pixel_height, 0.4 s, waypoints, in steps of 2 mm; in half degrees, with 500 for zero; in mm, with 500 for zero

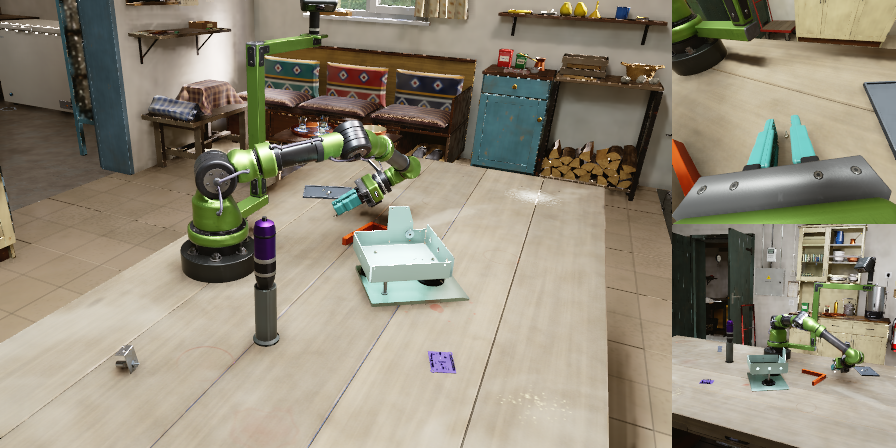R 28 572 1389, -85 51 -14, -17 -1 99, 21. Camera 1361, 2 41 91, 100 -4 0

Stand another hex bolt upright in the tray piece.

R336211388500493500491
